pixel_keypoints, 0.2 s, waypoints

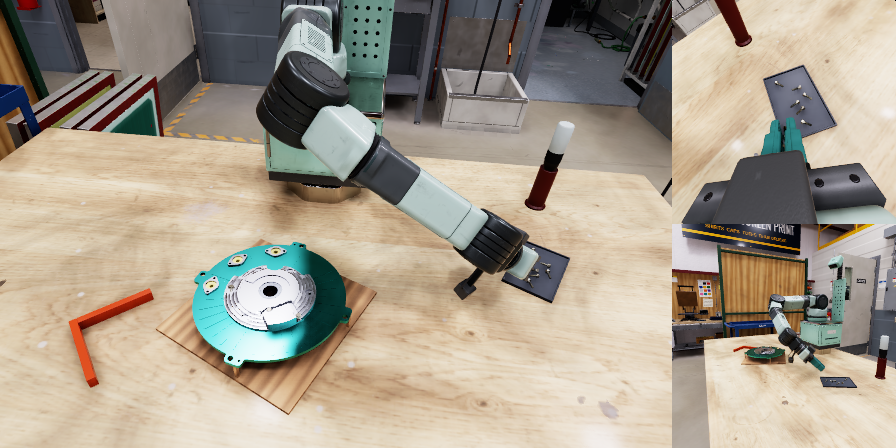R 335 68 799, 53 19 83, 69 47 -55, 8. Camera 600, 3 -78 -62

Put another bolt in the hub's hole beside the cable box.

R649508464658536462668545466
